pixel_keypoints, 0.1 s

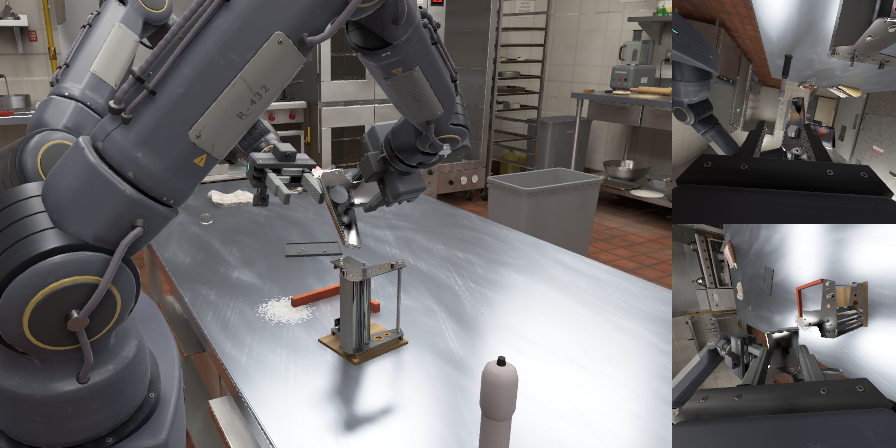R 47 -52 919, -36 36 86, 33 91 -24, 42. L -55 -46 960, 43 50 -75, 88 -4 47, 50. Base. Camera 529, 0 -96 -30

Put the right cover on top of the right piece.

R558396514519436509535477511 L437398504481452512442459515 B500500500
